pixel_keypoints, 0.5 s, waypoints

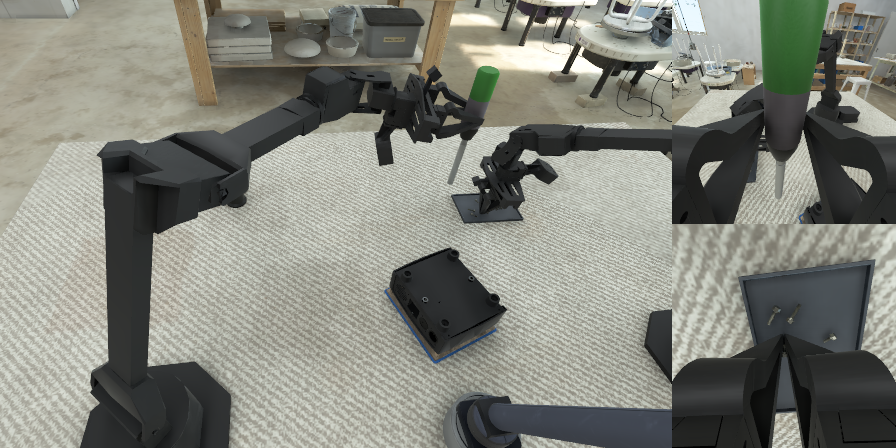R 355 -33 892, -8 68 73, -6 -73 68, 2. L 219 -172 599, 98 15 16, 0 72 -69, 32. Camera 625, 5 -68 -73

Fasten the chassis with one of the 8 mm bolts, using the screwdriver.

R667419500648481503646475497 L601321484677358481667334477
